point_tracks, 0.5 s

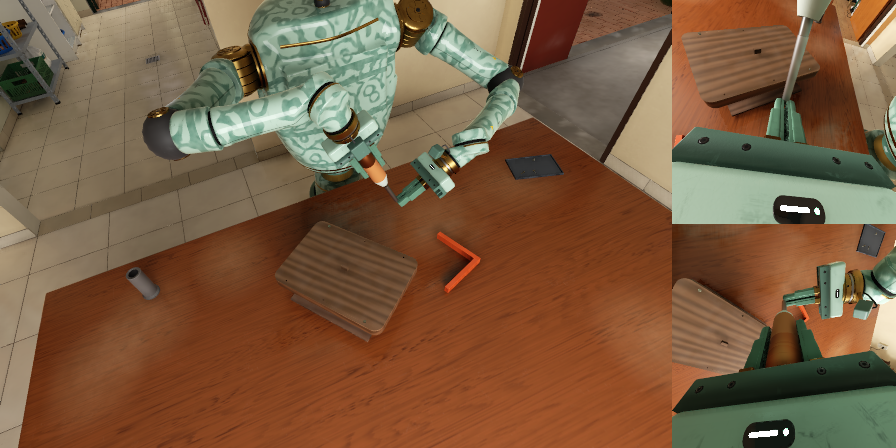R 78 -127 802, 49 45 75, 79 -59 -16, 34. L 165 -61 919, -74 63 24, -36 -68 64, 3. Base. Camera 840, -11 -65 -75
0: (345.1, 130.6, 0.711)
1: (360.7, 172.9, 0.806)
2: (380.4, 157.7, 0.797)
10: (439.1, 167.3, 0.890)
11: (398.4, 195.9, 0.926)
12: (402.7, 201.7, 0.912)
base: (0.000, 0.000, 0.000)

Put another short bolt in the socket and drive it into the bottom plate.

0: (345.5, 131.3, 0.713)
1: (363.0, 171.9, 0.806)
2: (379.2, 159.4, 0.799)
10: (439.3, 168.6, 0.894)
11: (398.4, 196.8, 0.930)
12: (403.1, 203.0, 0.914)
